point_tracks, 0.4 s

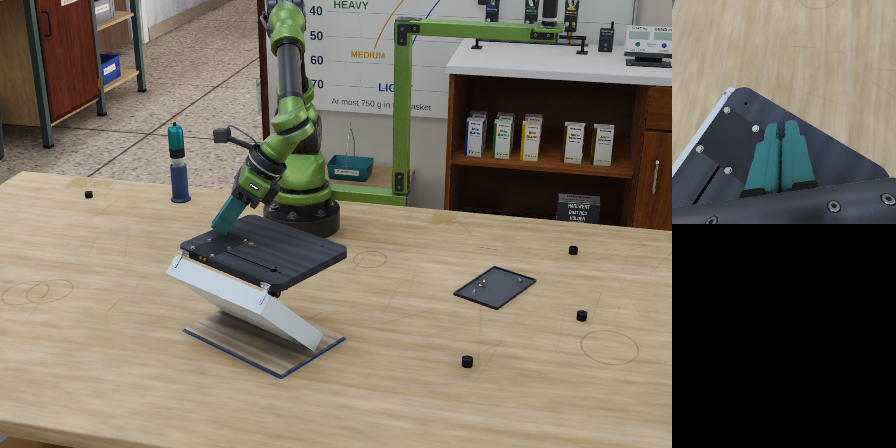R -198 0 1629, -58 75 32, -1 -40 92, 6. Camera 840, -1 -92 -40
0: (259.0, 169.7, 1.591)
1: (220.0, 225.8, 1.617)
2: (221.6, 219.8, 1.641)

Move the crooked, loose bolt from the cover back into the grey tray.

0: (257.6, 167.2, 1.590)
1: (218.9, 222.7, 1.619)
2: (220.1, 218.1, 1.637)
